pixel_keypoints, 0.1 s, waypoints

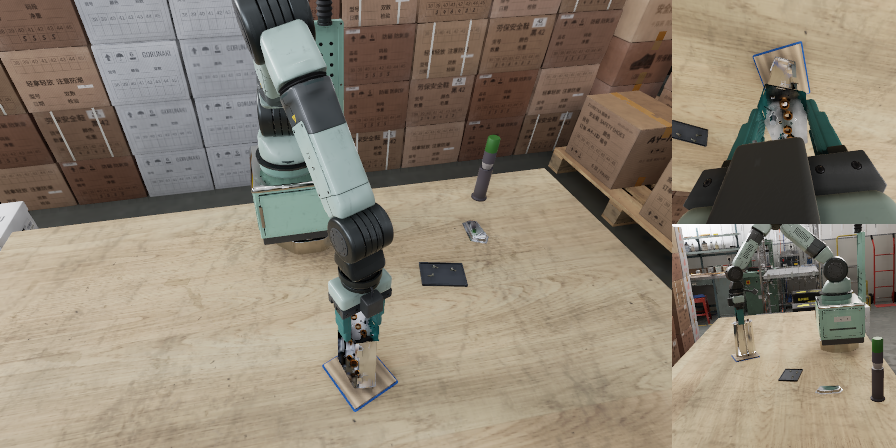R 43 179 740, 4 75 66, -87 35 -35, 54. Camera 800, -1 -76 -65

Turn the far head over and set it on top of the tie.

R518582496538634495507659503
